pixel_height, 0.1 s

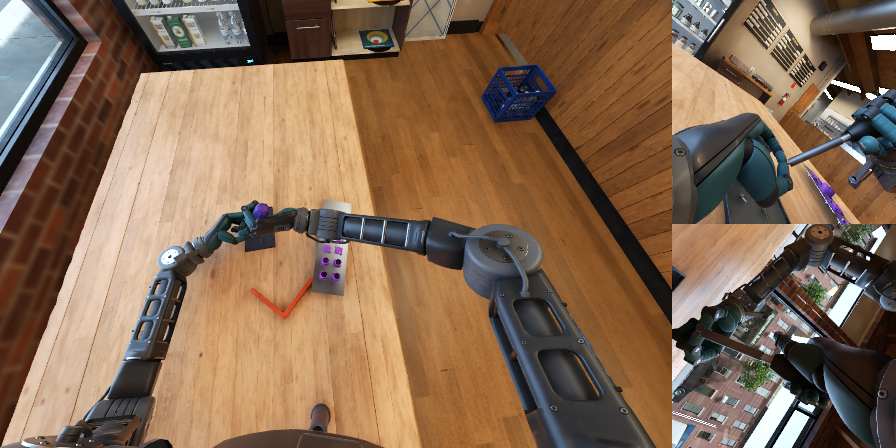R -230 494 284, -75 -16 64, -62 -17 -77, 0, tips 65 96 79, 21 31 74, 5 27 65, -11 32 67. L -247 634 276, 98 20 4, 0 18 -98, 0, tips 18 -40 106, 19 -52 108, 7 -45 63, -10 -43 55. Base. Head 7 66. Camera 702, 0 91 41, 100 0 0

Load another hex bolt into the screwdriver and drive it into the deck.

R242202208500500500500t499500500i501501496m500503495r500502495 L254227068497505501500t500496499i501505497m500500500r500500500 B500500500
